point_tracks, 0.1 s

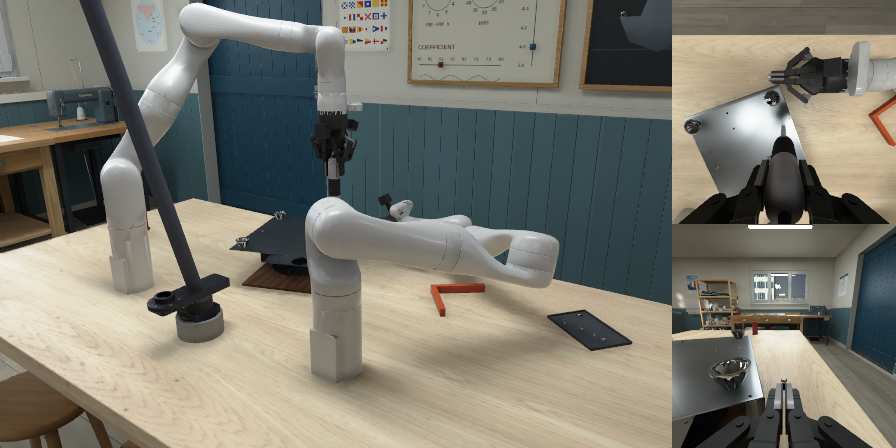R 64 2 1609, -79 -9 61, 61 -26 75, 2. L -5 -147 1451, 2 95 31, 79 17 -58, 31. Camera 599, -2 -95 -31
0: (392.9, 227.7, 1.536)
1: (355.0, 224.9, 1.601)
2: (359.5, 222.9, 1.617)
10: (331.8, 119.6, 1.414)
11: (340.8, 167.4, 1.437)
12: (325.2, 165.2, 1.466)

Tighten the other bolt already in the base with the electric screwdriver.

0: (392.9, 227.7, 1.536)
1: (355.1, 224.8, 1.601)
2: (359.4, 222.9, 1.617)
10: (331.7, 120.4, 1.414)
11: (339.3, 168.0, 1.440)
12: (326.7, 166.2, 1.464)
